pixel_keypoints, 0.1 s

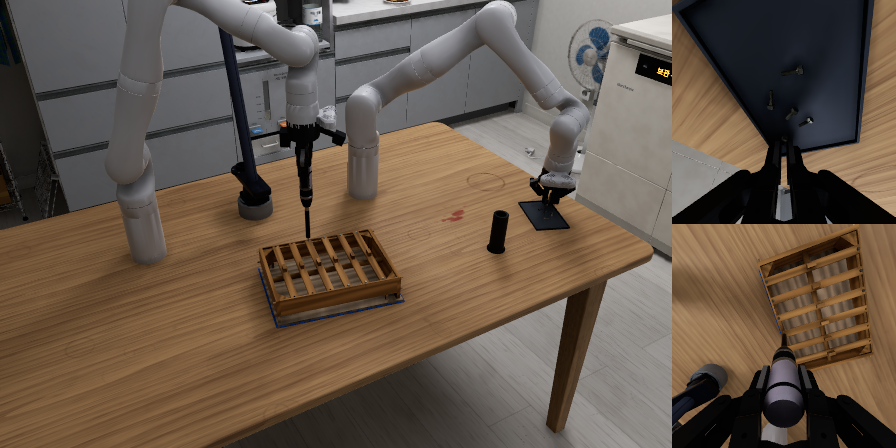R -72 -114 1452, 1 83 55, -3 55 -83, 31. L 622 -76 1795, 10 58 81, -97 -11 20, 6. Camera 955, -1 -84 -55

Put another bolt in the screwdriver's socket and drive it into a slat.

R467358502469421499468434504 L718421501706460501712460502
